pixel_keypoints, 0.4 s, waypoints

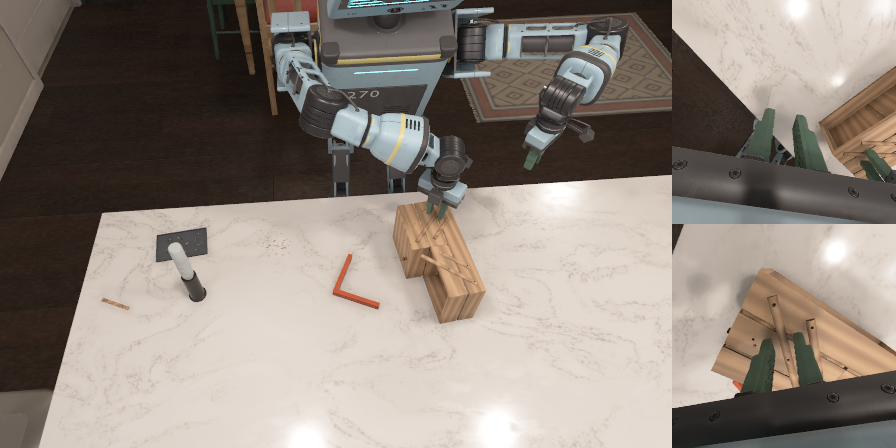R 266 -32 1264, 1 60 80, 83 44 -35, 22. L 504 -161 1219, 0 60 80, -71 57 -42, 22. Base. Camera 1166, -1 -60 -80

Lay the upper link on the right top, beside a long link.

R611410457 L710352500
